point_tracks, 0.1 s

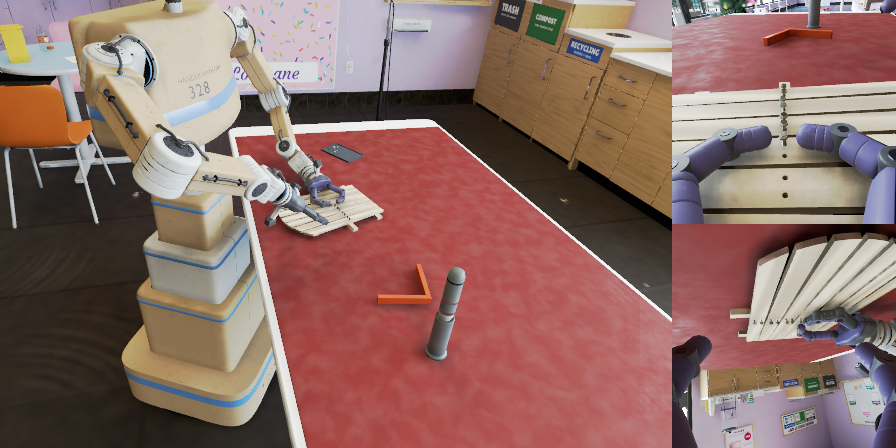R -77 -43 1228, 37 20 91, -72 -56 42, 110, tips 0 -64 146, 0 63 147. L -2 -61 1406, 52 63 -58, -84 26 -47, 16, tips 0 17 130, 0 -16 130. Base. Camera 758, 6 -83 -56
0: (286.4, 196.1, 1.119)
1: (323.6, 220.4, 1.201)
2: (291.1, 194.7, 1.255)
3: (0.000, -0.064, 0.146)
4: (0.000, 0.063, 0.147)
10: (315.7, 181.6, 1.476)
11: (329.6, 204.9, 1.398)
12: (339.2, 202.2, 1.415)
13: (0.000, 0.017, 0.130)
14: (0.000, -0.016, 0.130)
base: (0.000, 0.000, 0.000)

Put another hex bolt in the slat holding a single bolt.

0: (286.4, 196.0, 1.119)
1: (323.7, 220.3, 1.201)
2: (291.1, 194.7, 1.255)
10: (315.6, 180.9, 1.476)
11: (329.3, 204.2, 1.398)
12: (339.1, 201.5, 1.415)
